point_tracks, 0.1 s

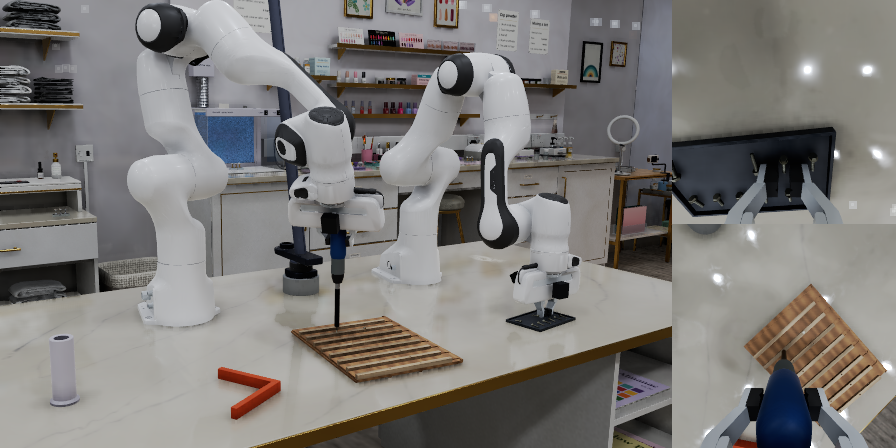R 5 33 1458, 8 86 50, 96 7 -27, 35. L 510 213 1677, -1 98 17, 83 -9 54, 9. Camera 509, 1 -98 -17
0: (332.5, 188.2, 1.398)
1: (325.0, 237.6, 1.465)
2: (349.7, 239.4, 1.451)
10: (547.4, 262.4, 1.656)
11: (548.2, 309.4, 1.685)
12: (540.1, 311.3, 1.669)

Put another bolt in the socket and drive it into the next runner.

0: (332.4, 188.4, 1.398)
1: (332.6, 238.3, 1.461)
2: (341.8, 239.0, 1.455)
10: (547.4, 262.6, 1.656)
11: (548.1, 309.6, 1.685)
12: (540.0, 311.5, 1.669)
